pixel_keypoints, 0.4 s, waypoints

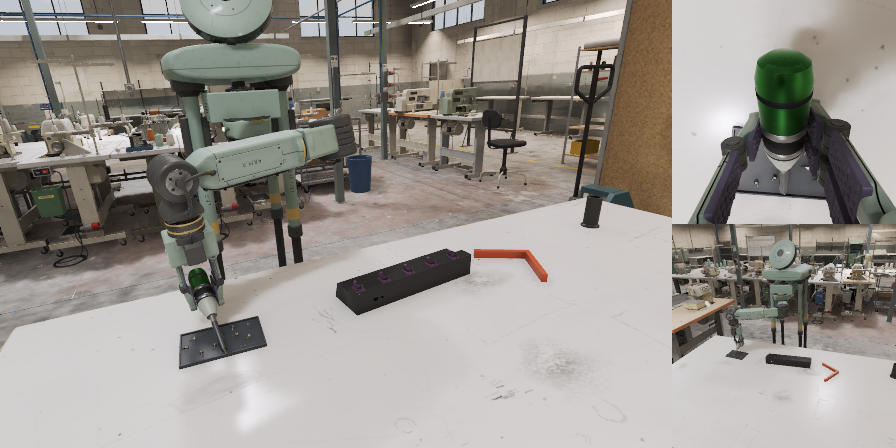R -255 141 736, 6 89 46, 87 -27 42, 37. Base. Camera 429, -6 -94 -34

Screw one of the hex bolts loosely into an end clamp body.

R359525501359611501379601494 B500500500
